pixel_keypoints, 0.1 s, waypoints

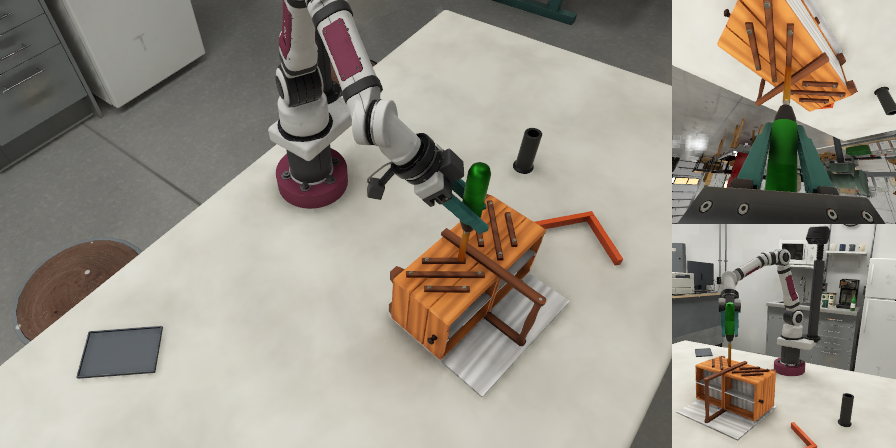R 223 -14 817, 70 50 51, 10 -78 62, 32. Camera 921, -6 -63 -78

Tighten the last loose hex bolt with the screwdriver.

R594424502641494514639480489
